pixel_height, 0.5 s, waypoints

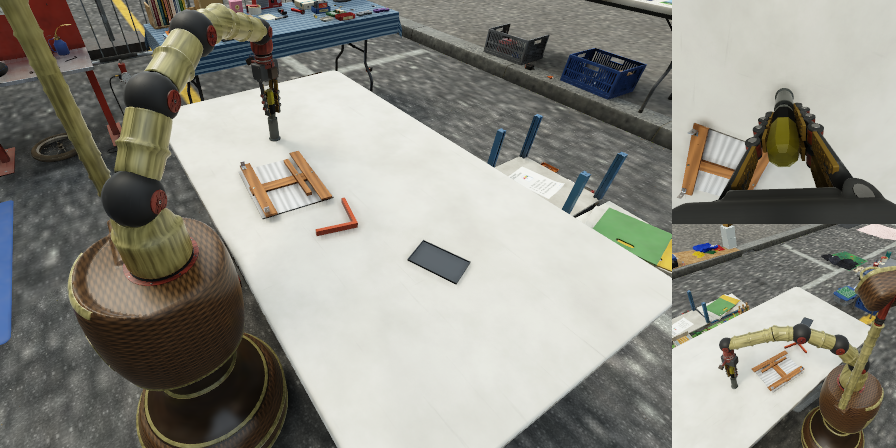R -257 681 1412, 2 100 -2, 60 0 80, 32. Base. Camera 814, 0 68 74, 100 1 0

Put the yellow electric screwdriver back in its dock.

R270109127499500500468 B500500500
